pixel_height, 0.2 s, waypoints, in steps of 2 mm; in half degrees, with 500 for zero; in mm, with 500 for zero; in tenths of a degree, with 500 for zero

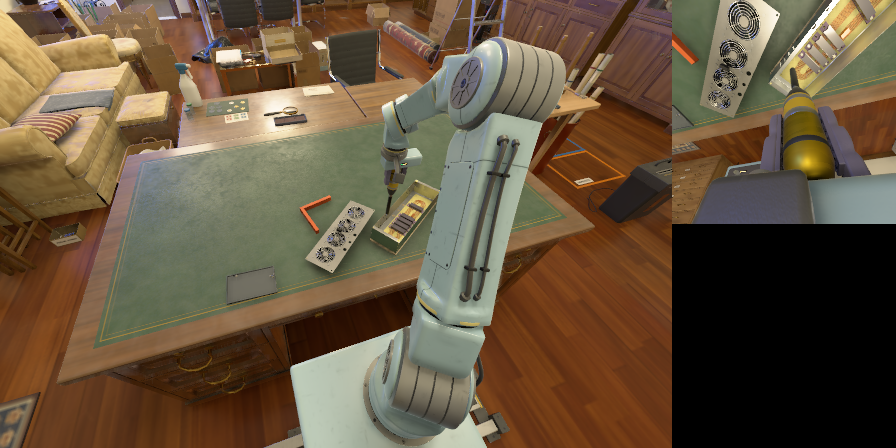R 154 521 608, 0 100 0, 97 -1 23, 33. Base. Camera 1523, 0 76 65, 100 0 0

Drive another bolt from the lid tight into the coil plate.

R398172501501500499467 B500500500
